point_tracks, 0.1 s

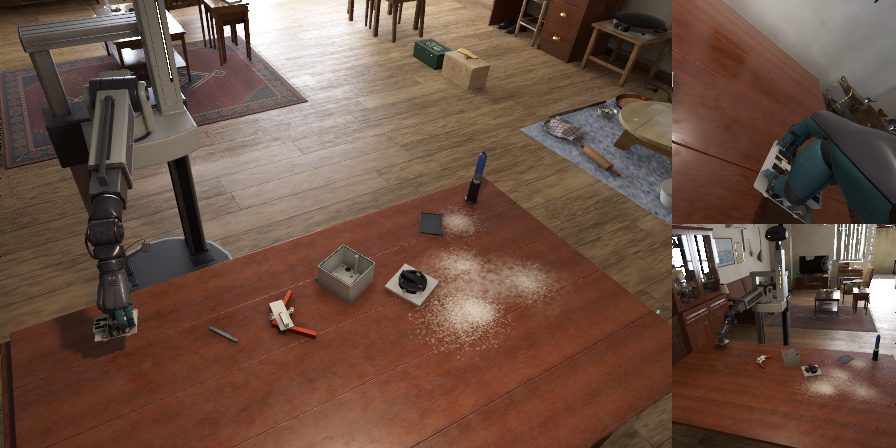R -545 243 1293, -4 75 66, 25 64 -72, 33, tips 15 25 121, 24 73 123, 7 73 123, -8 29 64, -17 31 57. Base. Camera 1919, 3 -75 -66
0: (116.3, 284.7, 1.214)
1: (128.6, 307.4, 1.312)
2: (127.5, 323.1, 1.274)
3: (0.015, 0.025, 0.121)
4: (0.024, 0.073, 0.123)
5: (0.007, 0.073, 0.123)
6: (-0.008, 0.029, 0.064)
7: (-0.017, 0.031, 0.057)
base: (0.000, 0.000, 0.000)

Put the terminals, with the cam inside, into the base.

0: (116.8, 284.4, 1.214)
1: (128.7, 309.3, 1.306)
2: (128.0, 320.6, 1.279)
3: (0.019, 0.055, 0.109)
4: (0.022, 0.057, 0.120)
5: (0.005, 0.058, 0.117)
6: (-0.008, 0.029, 0.063)
7: (-0.016, 0.031, 0.058)
base: (0.017, 0.046, 0.000)
